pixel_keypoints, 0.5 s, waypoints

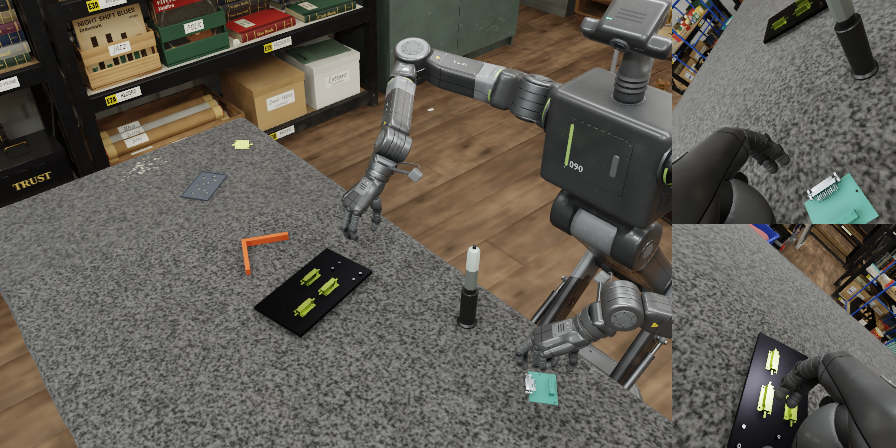R 68 18 1572, 5 79 61, -80 40 -45, 44, tips 15 17 124, 24 76 125, 6 76 125, -10 40 66, -22 39 59. L 430 284 1318, 8 79 61, 97 7 -22, 74, tips 15 -2 125, 24 -91 126, 6 -91 125, -10 -41 66, -21 -39 60. Base. Camera 1155, -5 -79 -61

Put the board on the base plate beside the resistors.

R525449500538501501515519499t501500500i500500500m500500500r500500500l500500499 L710681551728741548679733548t500500500i500500500m500500500r500500500l500500500 B500500500
